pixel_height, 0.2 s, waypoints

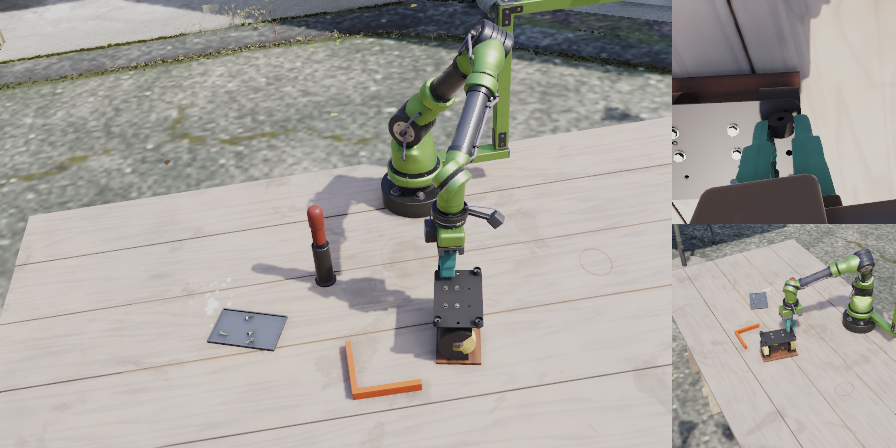R 104 1088 1147, -6 100 0, -2 0 100, 16. Camera 1210, -7 64 77, 99 11 0

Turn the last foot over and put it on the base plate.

R445264126500500483484
